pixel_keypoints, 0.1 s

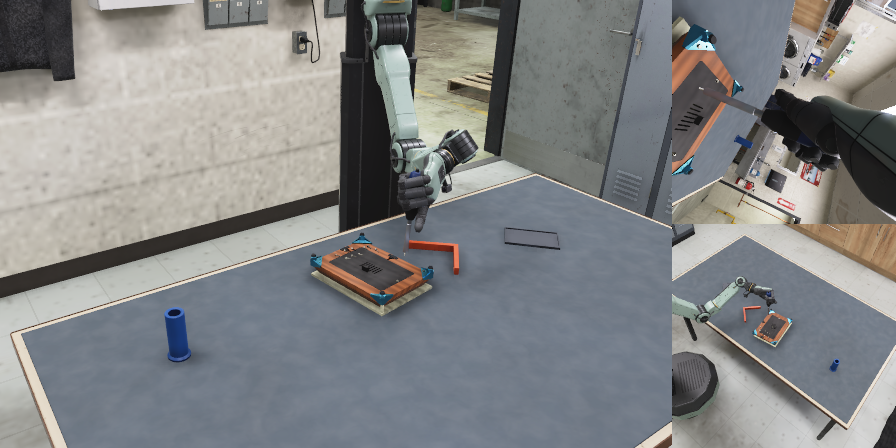R 121 -55 1507, -95 30 -4, 18 44 -88, 0, tips 79 116 94, 28 43 95, 7 38 79, -15 38 71. Base. Camera 836, 1 -90 -44

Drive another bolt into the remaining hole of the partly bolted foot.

R608447485561475479564480479t500499502i501502491m500504493r499503495 B500500500
